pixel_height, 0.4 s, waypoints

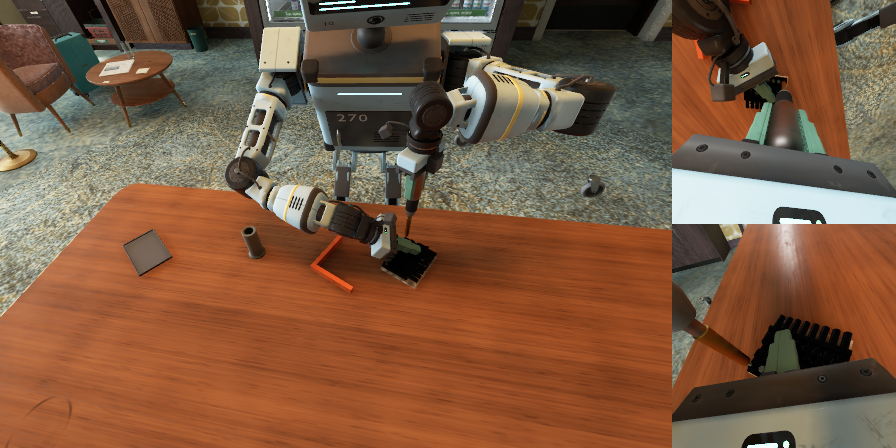R 173 675 505, 87 49 -7, -8 0 -100, 0. L 159 508 556, -1 100 0, 69 0 72, 34. Base. Camera 717, -4 74 67, 100 5 0

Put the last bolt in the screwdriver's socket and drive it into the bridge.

R413249039500501501501 L414190205500500500466 B500500500
